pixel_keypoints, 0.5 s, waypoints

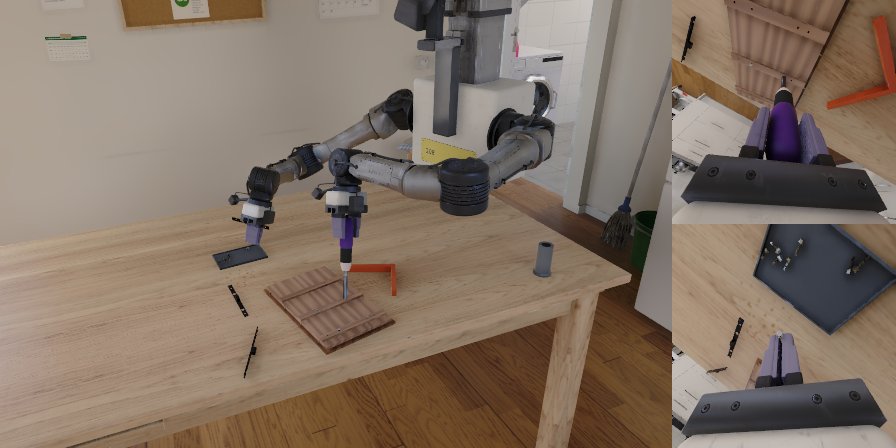R -241 44 1515, -21 97 13, 36 -5 93, 2. L 25 22 1306, -2 100 9, 79 -4 62, 34. Base. Camera 763, -4 -90 -43

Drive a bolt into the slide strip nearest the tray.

R442464495424520486425520493 L510426495512498487505498502 B500500500
